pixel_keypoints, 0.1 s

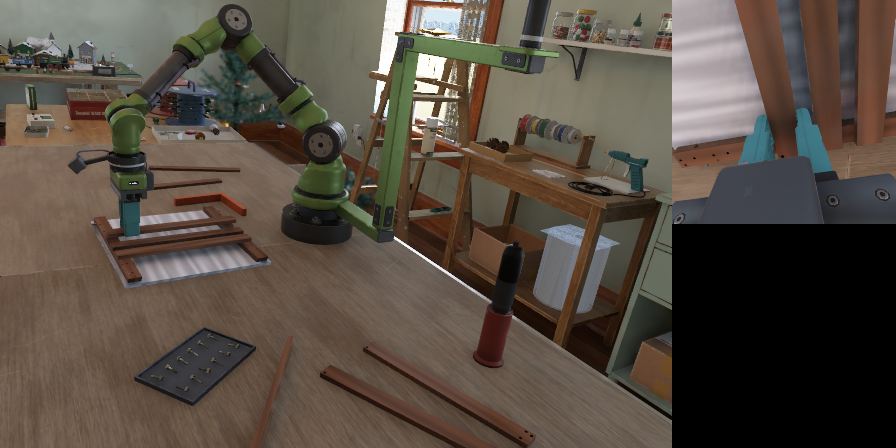R -414 6 1087, -10 93 36, 53 36 -77, 25. Camera 476, 11 -93 -36

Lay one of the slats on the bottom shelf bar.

R292419501294502492296508509
